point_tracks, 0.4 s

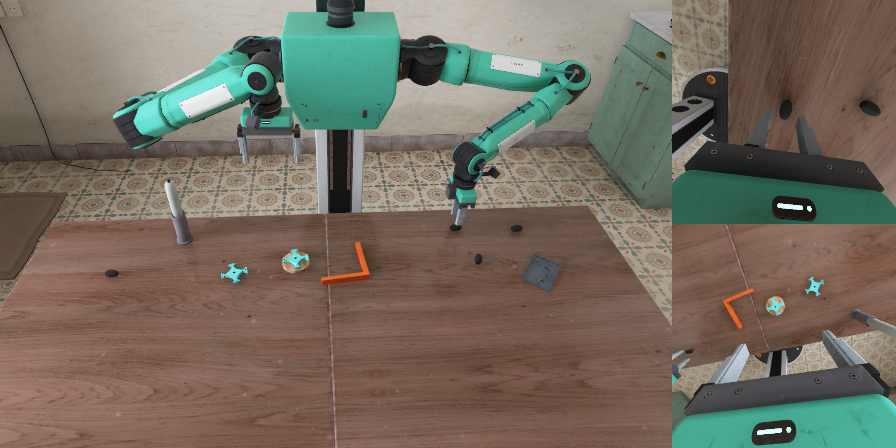R -153 -157 1146, 0 76 65, -100 0 0, 110. L 366 -24 1458, 0 75 66, 8 66 -75, 38. Base. Camera 989, 0 -76 -65
0: (265.8, 110.6, 1.067)
1: (298.0, 156.7, 1.145)
2: (243.2, 156.7, 1.146)
10: (463.1, 183.0, 1.379)
11: (458.9, 221.4, 1.436)
12: (453.8, 209.1, 1.479)
base: (0.000, 0.000, 0.000)

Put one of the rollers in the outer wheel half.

0: (265.7, 110.7, 1.067)
1: (298.0, 156.7, 1.145)
2: (243.2, 156.7, 1.146)
10: (462.7, 187.0, 1.388)
11: (458.2, 224.9, 1.445)
12: (453.8, 212.6, 1.488)
